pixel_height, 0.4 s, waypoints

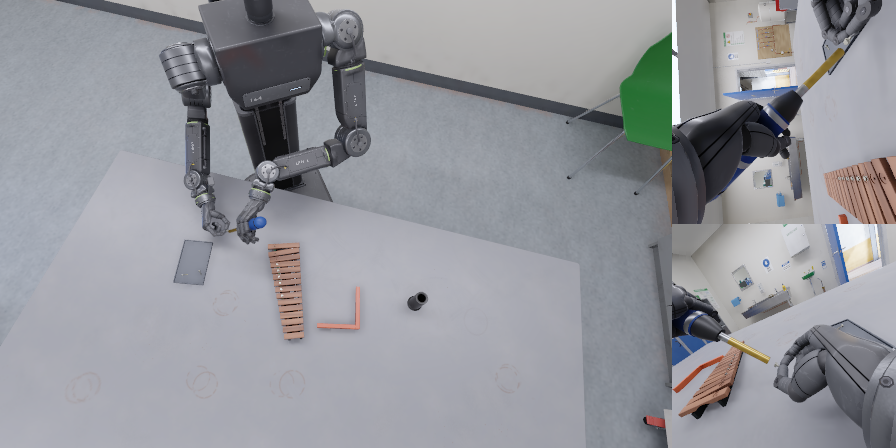R -301 1083 437, 83 34 -43, -42 -11 -90, 0, tips 15 35 90, 16 46 91, 6 37 55, -8 35 49, -18 34 45. L -196 994 378, 29 56 -77, 83 25 49, 0, tips 14 -47 101, 18 -60 104, 4 -33 103, -10 -49 102, -23 -48 90. Base. Camera 1137, 5 92 40, 100 -5 0

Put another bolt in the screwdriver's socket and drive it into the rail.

R227230054500500500500t501503498i501497498m500500501r500500500l500500501 L252237139500500500500t498488494i500503500m500504498l501501500 B500500500
